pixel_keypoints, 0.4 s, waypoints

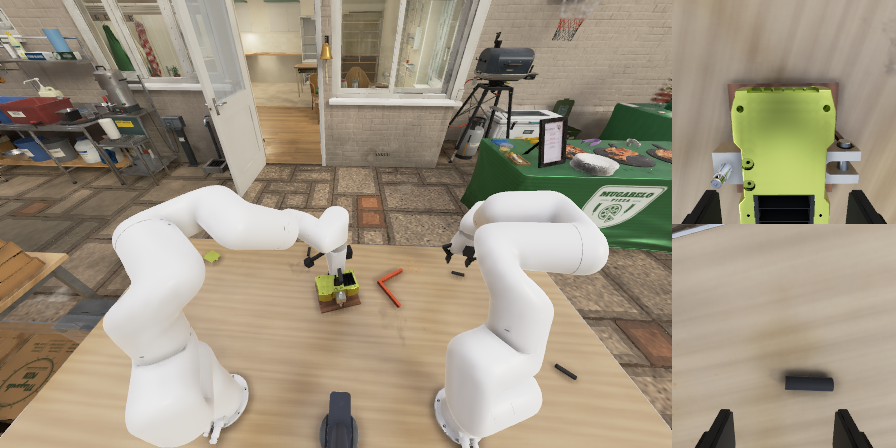R 509 150 933, 0 75 66, 96 18 -21, 66. L -2 178 823, -1 76 65, -23 -64 74, 80. Camera 816, 0 -75 -66

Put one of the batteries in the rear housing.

R633536526613561523632567524 L499538500495555500502588500
